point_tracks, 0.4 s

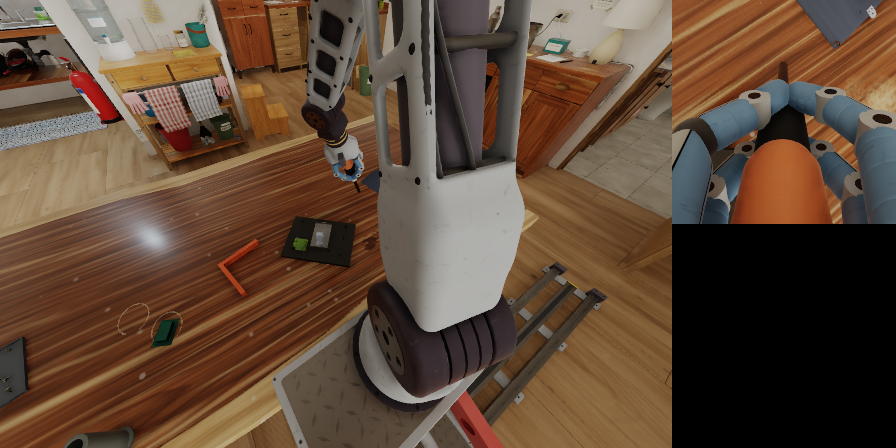R 47 -165 707, 30 35 89, 95 -19 -24, 0, tips 20 -2 145, 18 8 146, -18 5 145, -18 -6 146. Base. Head -34 50. Camera 1366, 0 -64 -77
0: (339.4, 145.7, 0.601)
1: (346.9, 171.6, 0.710)
2: (353.0, 170.0, 0.705)
3: (0.020, -0.002, 0.145)
4: (0.018, 0.008, 0.146)
5: (-0.018, 0.005, 0.145)
6: (-0.018, -0.006, 0.146)
base: (0.000, 0.000, 0.000)
head: (-0.595, 0.873)

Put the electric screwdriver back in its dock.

0: (339.3, 145.5, 0.601)
1: (346.8, 171.5, 0.710)
2: (352.9, 169.9, 0.705)
3: (0.018, 0.008, 0.140)
4: (0.018, -0.008, 0.138)
5: (-0.018, -0.010, 0.137)
6: (-0.018, 0.010, 0.138)
base: (0.004, 0.118, 0.001)
head: (-0.594, 0.873)
